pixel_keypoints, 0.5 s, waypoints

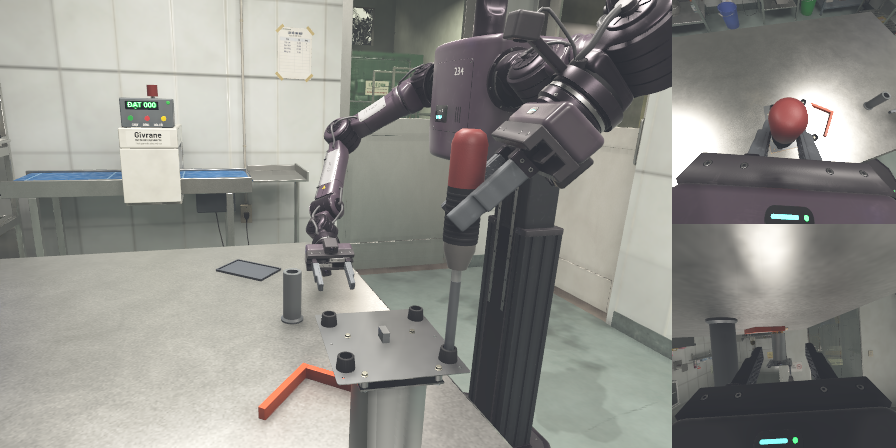R 0 133 1014, 18 56 -81, 98 -2 20, 60. L 119 -13 438, -70 67 24, 10 -25 96, 33. Base. Camera 447, 3 -97 -25

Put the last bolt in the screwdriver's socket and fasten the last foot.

R491538500 L725347502621477468625484540 B500500500
